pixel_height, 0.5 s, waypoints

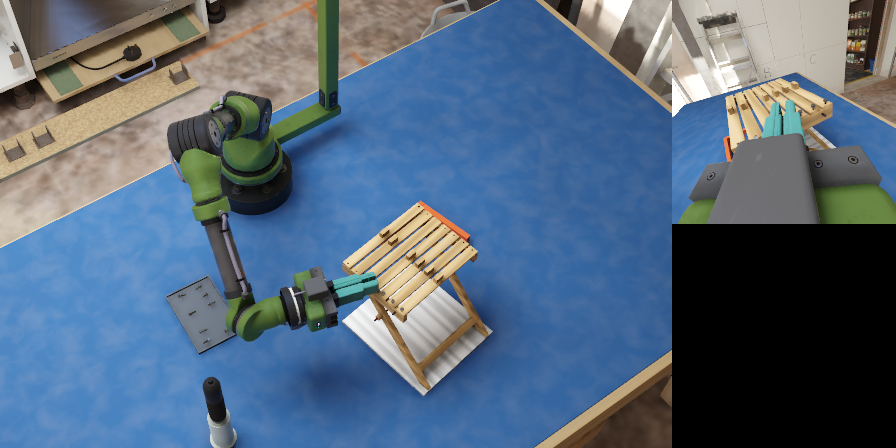R 62 1383 872, 95 -2 32, 32 2 -95, 6. Camera 1605, 0 81 59, 100 0 0

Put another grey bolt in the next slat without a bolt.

R369283221500500500515
